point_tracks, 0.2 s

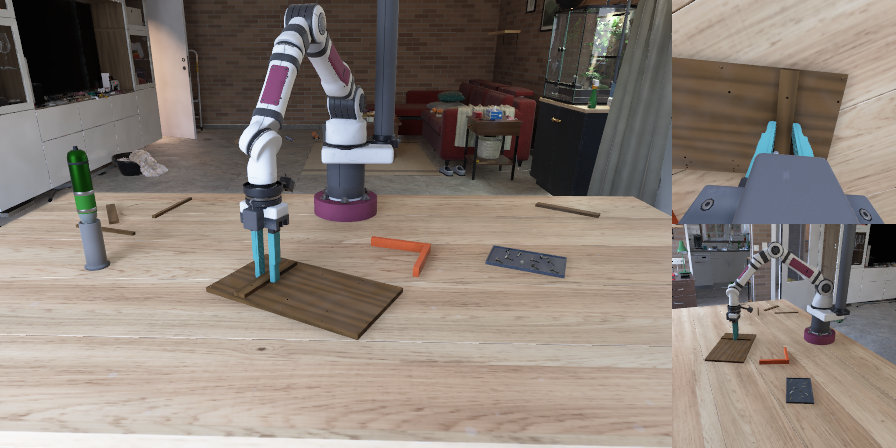R -128 91 890, 0 94 34, -86 -17 47, 23. Camera 410, 0 -94 -34
0: (263.3, 211.0, 0.849)
1: (275.7, 274.6, 0.880)
2: (257.5, 269.5, 0.900)

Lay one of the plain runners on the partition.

0: (263.3, 211.2, 0.848)
1: (278.9, 275.8, 0.875)
2: (254.4, 269.0, 0.902)
